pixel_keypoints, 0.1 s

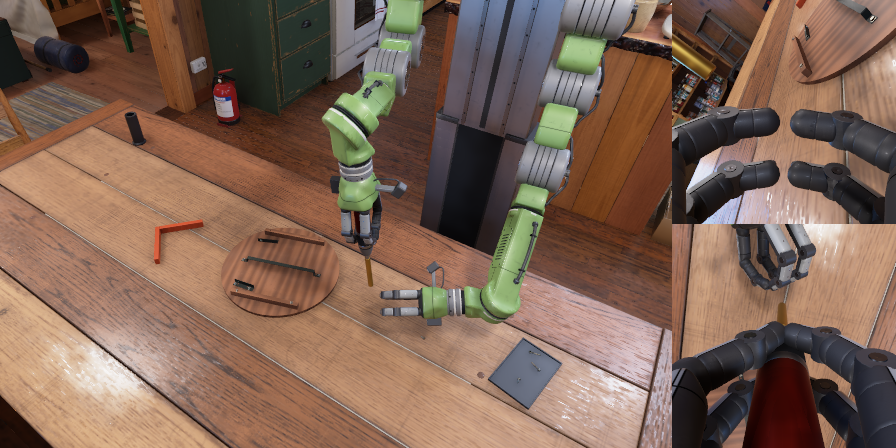R 57 24 957, 13 77 62, -34 62 -70, 0, tips 20 -5 145, 18 6 145, -18 8 145, -18 -11 146. L 99 180 1083, -97 6 23, 23 18 96, 5, tips 18 11 130, 18 -11 131, -18 -10 131, -18 11 130. Base. Camera 1710, 0 -74 -68

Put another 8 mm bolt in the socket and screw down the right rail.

R521442499t498509496i500487494m500487493r500514494 L598622485546622497545618505t500500501i500500500m500500500r500500500 B500500500
